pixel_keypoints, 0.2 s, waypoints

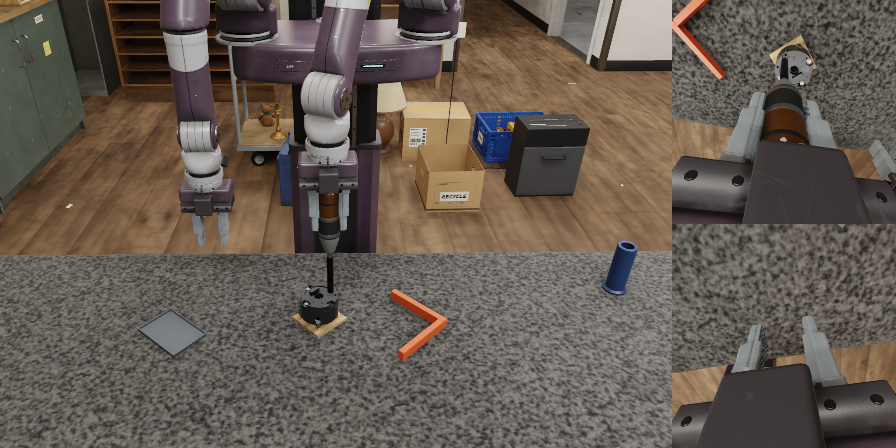R -247 28 1126, 0 85 53, -100 1 -1, 36. L -12 -5 968, 1 84 54, -100 3 -2, 37. Base. Camera 748, 0 -85 -53

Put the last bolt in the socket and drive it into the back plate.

R370440500 L490405503478500502506498502 B500500500
